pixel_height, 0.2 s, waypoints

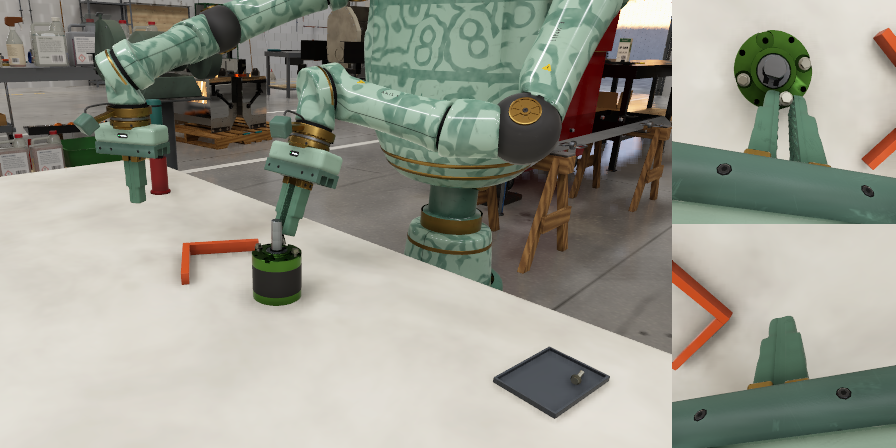R -334 265 889, 0 100 0, -96 0 26, 0. L -69 268 760, -25 92 -29, -74 1 67, 11. Base. Camera 367, 1 33 94, 100 -3 0

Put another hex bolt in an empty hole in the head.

R137194102499500501500 L284228094499500500489 B500500500
